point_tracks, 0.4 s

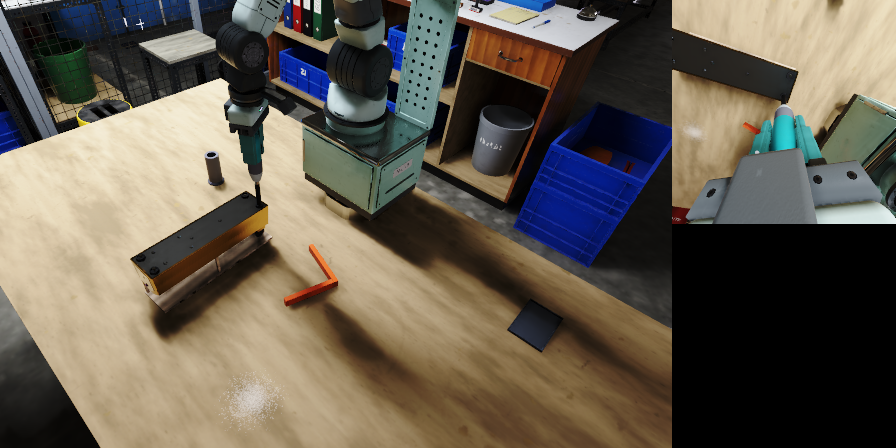R -176 -152 917, -4 73 69, 22 -66 71, 32. Camera 790, 4 -73 -68
0: (247.0, 100.3, 0.834)
1: (248.2, 158.9, 0.898)
2: (256.8, 145.6, 0.935)

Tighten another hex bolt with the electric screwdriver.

0: (246.9, 101.4, 0.837)
1: (250.6, 155.7, 0.911)
2: (254.3, 150.3, 0.927)
